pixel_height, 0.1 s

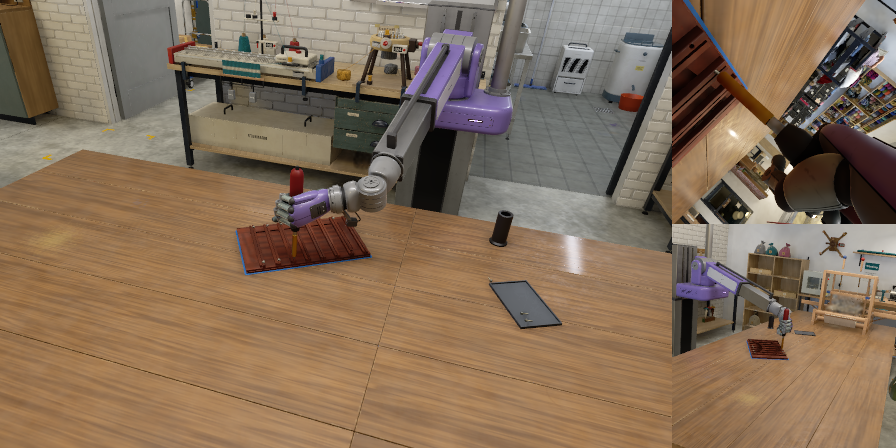R -118 524 932, -85 8 51, -49 18 -85, 0, tips 36 64 103, 19 32 73, 5 29 74, -8 26 68, -20 28 66. Base. Camera 663, 3 52 86, 100 -5 0

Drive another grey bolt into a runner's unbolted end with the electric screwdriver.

R273206138500500499500t499501499i501499496m500500500r501500498l502501486 B500500500
